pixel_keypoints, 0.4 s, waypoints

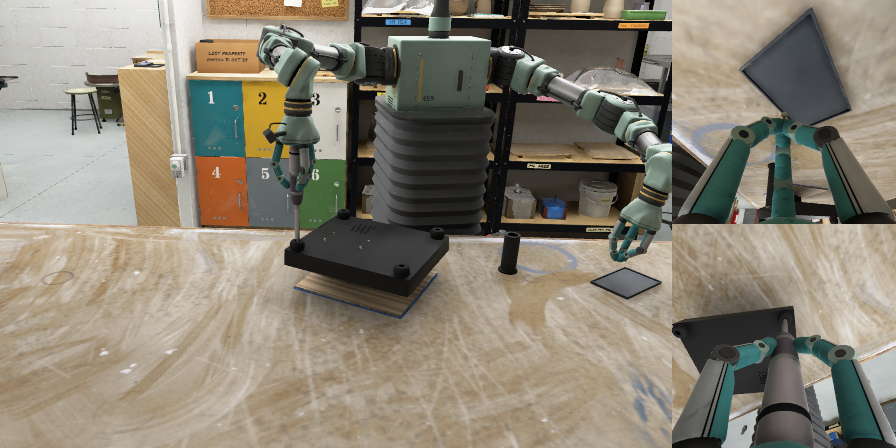R -87 -91 1228, -4 94 33, -41 -32 85, 23, tips 0 -18 147, 17 10 146, -18 10 146. L 699 79 1370, -29 88 37, 45 46 -76, 0, tips 0 3 145, 4 -2 145, -5 -4 147. Base. Camera 641, 1 -93 -38

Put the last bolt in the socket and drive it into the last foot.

R461357501463442504458434499t502529483i461479464m540481468 L805482500793558486769536514t500471477i465520463m538523459 B500500500
